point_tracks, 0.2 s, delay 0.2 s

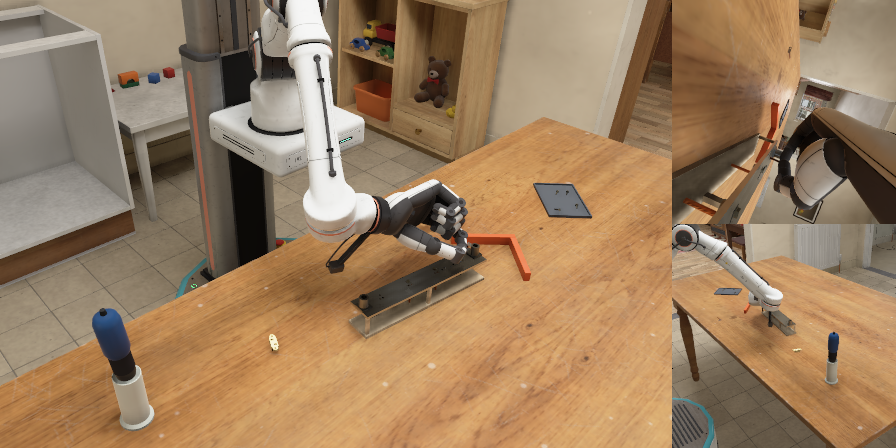R 246 47 1109, 88 48 1, 28 -53 80, 0, tips 24 58 154, 27 74 157, 10 63 92, -14 60 82, -30 58 75. Base. Camera 717, 1 -84 -55
0: (411.3, 217.4, 1.108)
1: (467.5, 251.6, 1.101)
2: (468.7, 245.5, 1.117)
3: (0.024, 0.058, 0.154)
4: (0.027, 0.074, 0.157)
5: (0.010, 0.063, 0.092)
6: (-0.014, 0.060, 0.082)
7: (-0.030, 0.058, 0.075)
base: (0.000, 0.000, 0.000)

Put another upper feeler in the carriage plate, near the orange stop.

0: (411.2, 217.6, 1.108)
1: (467.5, 251.8, 1.101)
2: (468.6, 245.7, 1.117)
3: (0.025, 0.061, 0.153)
4: (0.028, 0.070, 0.155)
5: (0.010, 0.063, 0.093)
